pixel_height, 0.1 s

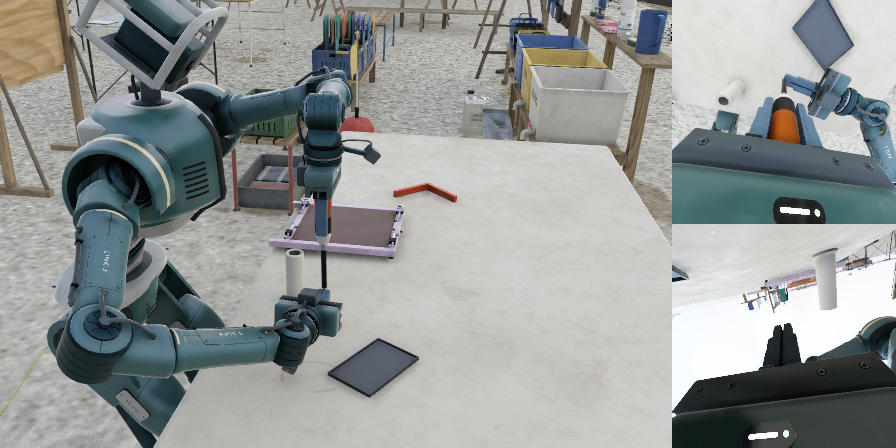R -20 641 1102, 24 15 96, -97 0 25, 2. L -19 499 1112, 0 100 0, -15 0 -99, 30. Base. Camera 738, 0 41 91, 100 -1 0

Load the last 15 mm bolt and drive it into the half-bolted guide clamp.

R322295097500500500505 L322223241500500500470
